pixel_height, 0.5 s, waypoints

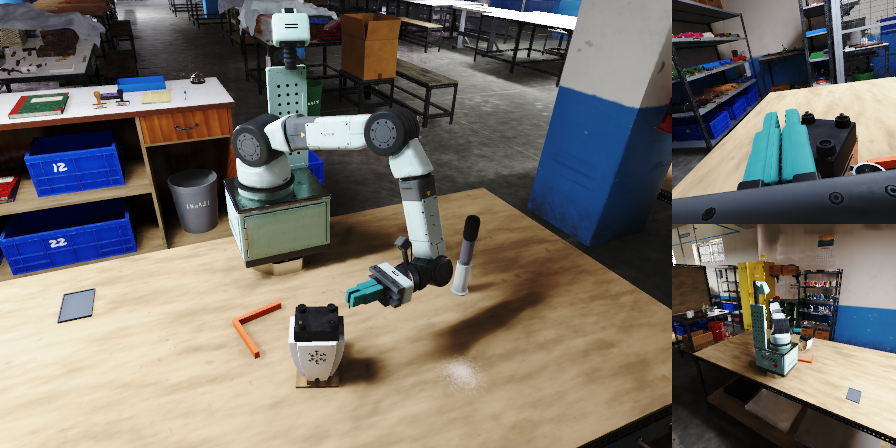R 43 596 702, -83 -9 -56, -56 0 83, 6. Camera 797, 1 52 86, 100 -1 0

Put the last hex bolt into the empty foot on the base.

R339293198500500500498
